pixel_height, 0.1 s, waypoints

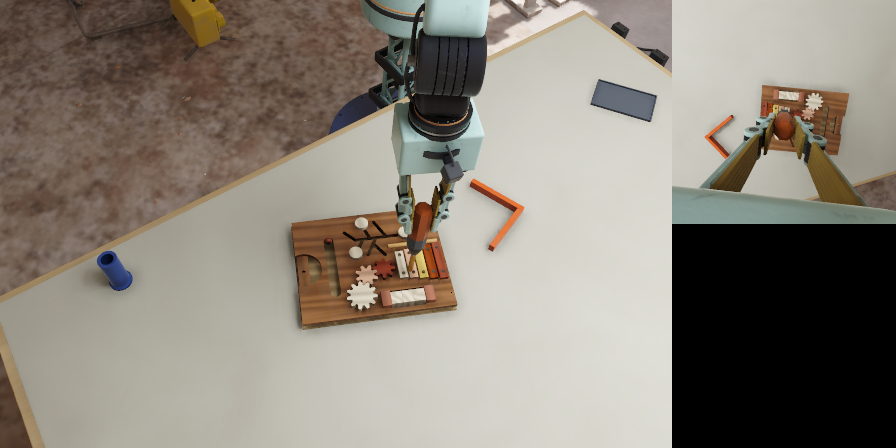R 138 871 586, -1 100 -5, -100 -1 -9, 33. Base. Camera 1103, -1 83 55, 100 1 0

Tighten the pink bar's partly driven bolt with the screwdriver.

R424218231499499499467 B500500500
